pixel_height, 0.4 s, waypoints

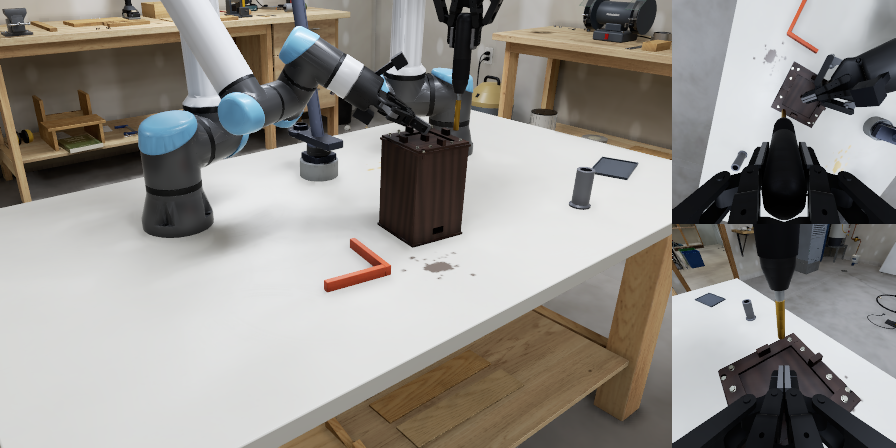R 161 314 1157, 85 52 -7, -8 0 -100, 0. L 237 146 1157, 0 100 0, -84 0 54, 33. Camera 544, 0 42 91, 100 0 0

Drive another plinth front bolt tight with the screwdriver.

R417124226500500501501 L439030397501500500490
